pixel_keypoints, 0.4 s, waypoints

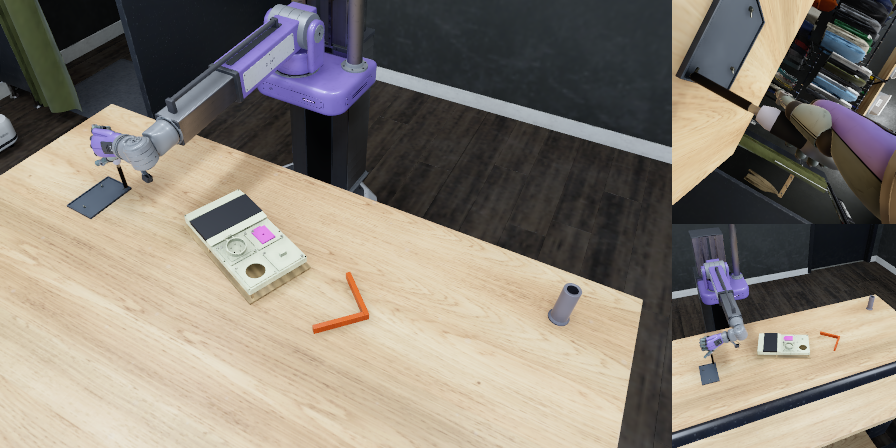R -612 -235 1465, -16 -47 87, -98 15 -10, 0, tips 65 95 79, 21 43 86, 5 35 81, -11 34 77, -27 40 74. Base. Camera 1021, 1 -71 -71

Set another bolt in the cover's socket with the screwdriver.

R261410477254390470247395466t499501501i500498496m500500495r500499496l500500499
